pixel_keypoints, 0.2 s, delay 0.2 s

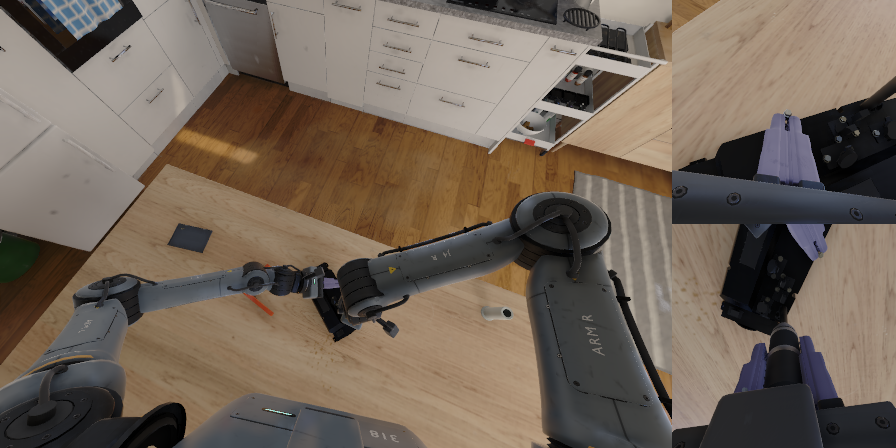R 52 239 636, 1 39 92, 41 -84 35, 30. L -1 209 783, 76 20 61, 5 93 -38, 2. Base. Head 10 68. Camera 860, 0 -38 -93

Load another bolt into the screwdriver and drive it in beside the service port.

R522619469517629483520618467 L470585503499595501498581506 B500500500 E501500
